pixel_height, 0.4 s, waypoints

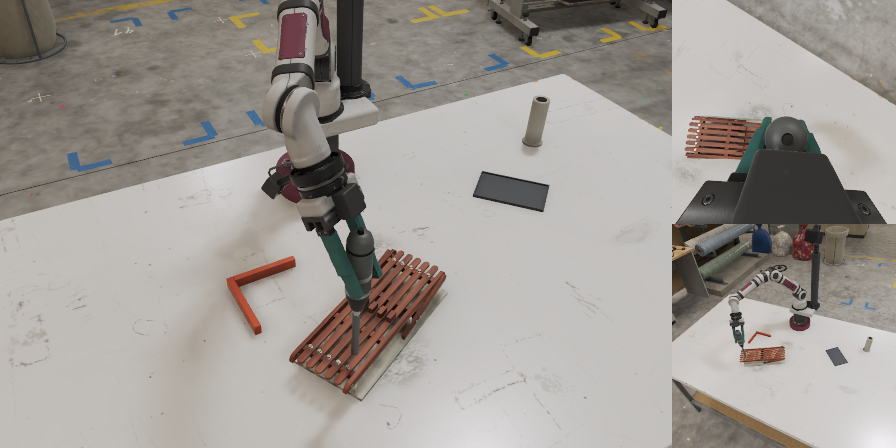R 38 597 619, 37 89 -27, -58 0 -82, 35. Camera 827, 0 63 78, 100 0 0

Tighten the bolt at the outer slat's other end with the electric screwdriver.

R360279232499500500491
